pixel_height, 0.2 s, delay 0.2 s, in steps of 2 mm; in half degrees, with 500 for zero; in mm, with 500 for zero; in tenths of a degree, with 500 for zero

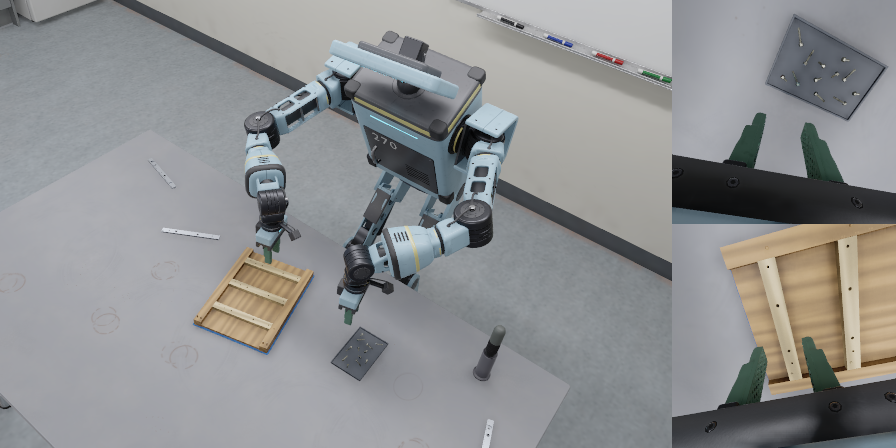R -96 1359 1246, 1 100 -1, -39 0 -92, 40. L 136 1358 1037, 0 100 0, -39 0 -92, 40. Base. Camera 2212, 5 70 71, 100 -7 0

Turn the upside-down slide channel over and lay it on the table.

R271253426500500500500 L351313427 B509487500
